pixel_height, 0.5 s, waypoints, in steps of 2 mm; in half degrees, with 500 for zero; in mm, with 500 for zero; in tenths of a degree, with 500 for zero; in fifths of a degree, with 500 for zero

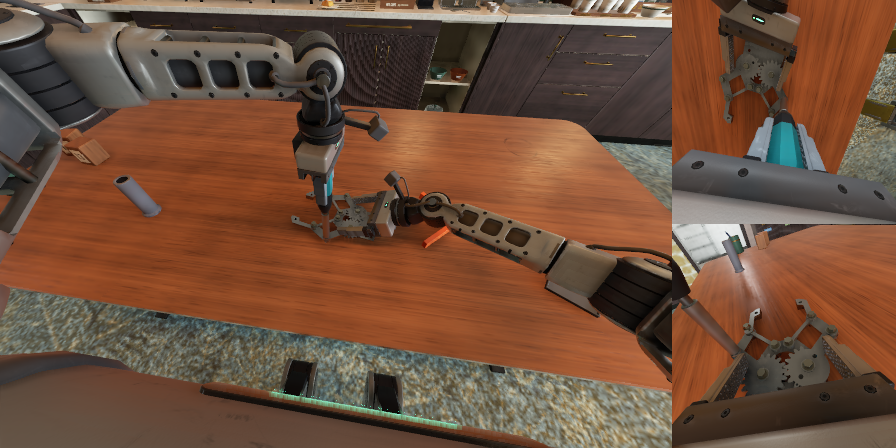R 37 445 381, -83 45 33, 37 0 93, 103. L -22 306 320, 0 100 0, -26 0 -97, 30. Base. Head 8 52. Camera 1238, 0 79 62, 100 0 0

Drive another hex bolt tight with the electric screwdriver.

R350219387498498496500 L324193463500500500490 B500500500 E500500
